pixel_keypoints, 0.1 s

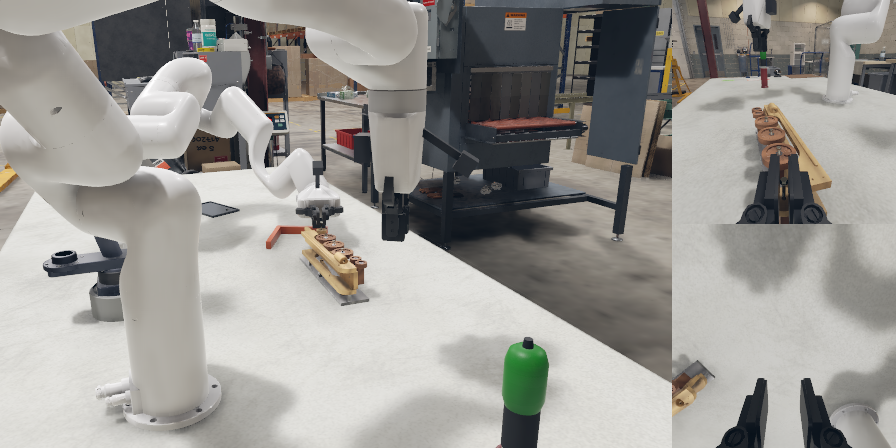R 83 -6 787, 2 96 29, -27 28 -92, 26. L -34 -19 1268, 8 29 -95, -100 4 -8, 6. Camera 1201, -1 -96 -29

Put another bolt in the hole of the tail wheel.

R559363500 L481467500479487500488487500
